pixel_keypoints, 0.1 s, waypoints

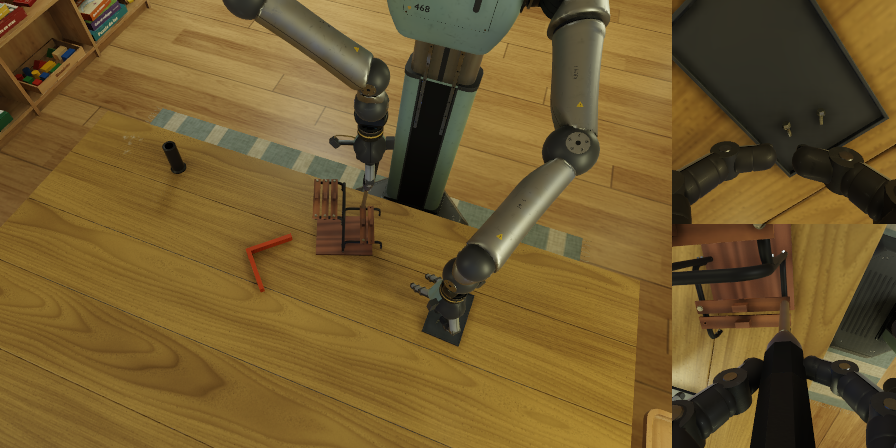R 84 -122 1198, 3 59 80, 1 -80 59, 21, tips 0 -20 143, 23 77 145, 0 19 144, -23 78 145. L 258 229 1165, -1 53 85, 39 78 -48, 9, tips 0 14 129, 23 -102 129, 0 -12 131, -23 -96 135. Base. Camera 1143, 0 -53 -85

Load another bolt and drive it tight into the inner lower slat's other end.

R531384513531439516530427508t500520492m500470486r500501500 L612608501605646499598627502t500499500i500500500m500500500r500496496 B500500500
